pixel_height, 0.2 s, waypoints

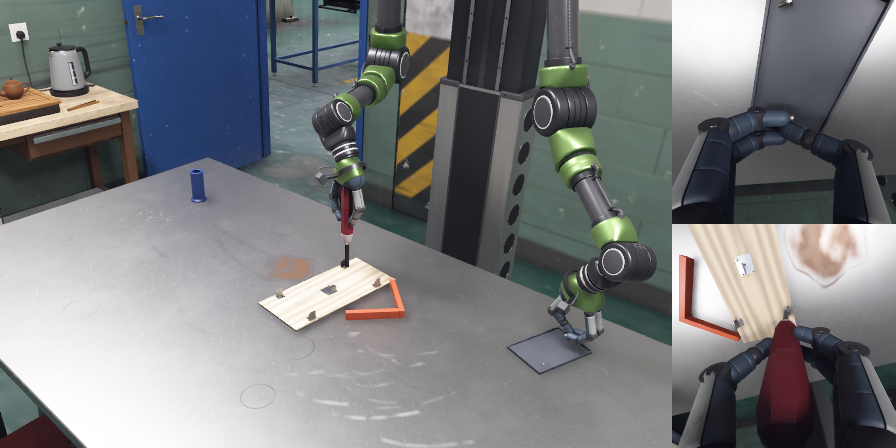R 40 682 1355, 1 100 -1, -55 1 83, 19, tips 0 -18 144, 12 18 146, -12 17 145. L 506 811 1065, 1 100 4, -62 -2 79, 0, tips 0 4 127, 12 -3 130, -12 -3 130. Base. Camera 836, 1 46 89, 100 -2 0

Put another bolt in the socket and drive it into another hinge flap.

R347218147501500500485t500518493i500482493m500485495 L570336025t500499500i500501499m500503499 B500500500
